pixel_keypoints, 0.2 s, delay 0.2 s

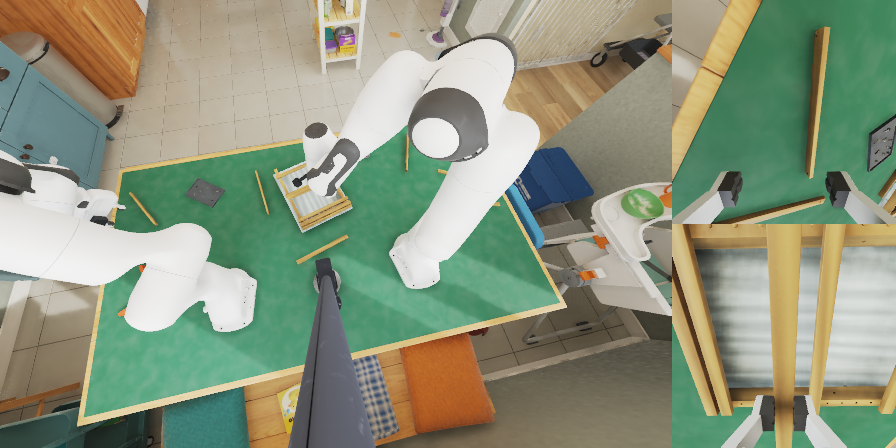R -62 -168 908, -2 37 93, -46 -83 32, 14. L -875 -32 887, 28 8 96, 65 -75 -13, 70. Camera 887, 0 -36 -93

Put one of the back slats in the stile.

R483418536486446535484440529 L238480500286474500274499500
